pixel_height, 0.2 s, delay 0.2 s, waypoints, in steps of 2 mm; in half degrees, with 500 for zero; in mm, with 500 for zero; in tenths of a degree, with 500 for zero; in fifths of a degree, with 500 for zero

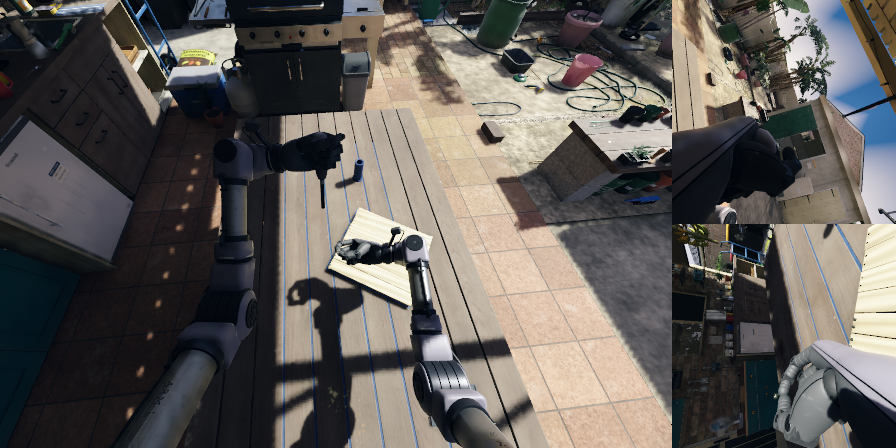R 1 661 278, -90 -20 -39, -42 62 66, 0, tips 16 41 108, 21 53 109, 5 44 67, -12 42 59, -28 39 53. L 15 349 373, 78 -31 -54, -61 -20 -77, 0, tips 35 -62 103, 21 -36 70, 5 -35 69, -11 -32 64, -26 -32 57. Base. Head 0 60. Camera 1617, 0 87 50, 100 0 0

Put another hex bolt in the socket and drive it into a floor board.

R335252479t501501499i500497497m500501499r500500500l500500500 L343152632500500500500t499498500i499492486m502492489r501487491l500491490 B500500500
